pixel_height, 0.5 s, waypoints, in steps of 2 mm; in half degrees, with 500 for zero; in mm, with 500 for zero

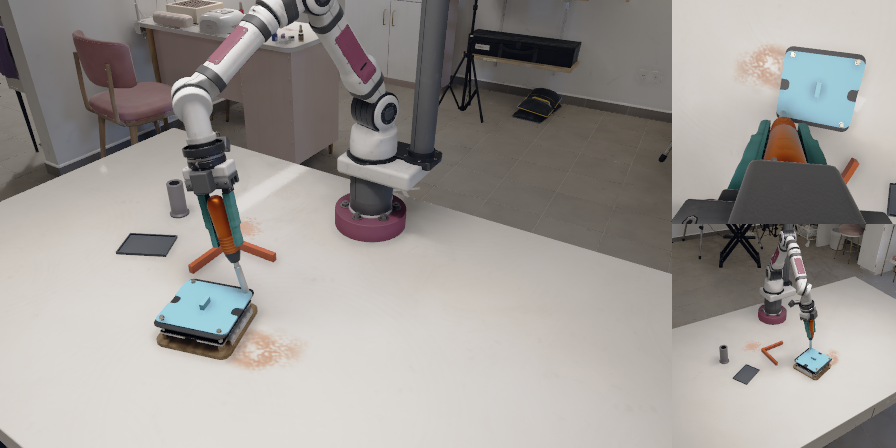R -192 527 785, 16 97 -19, -96 20 21, 31. Camera 1455, 0 53 85, 100 0 0

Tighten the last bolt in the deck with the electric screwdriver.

R212240459493500475469
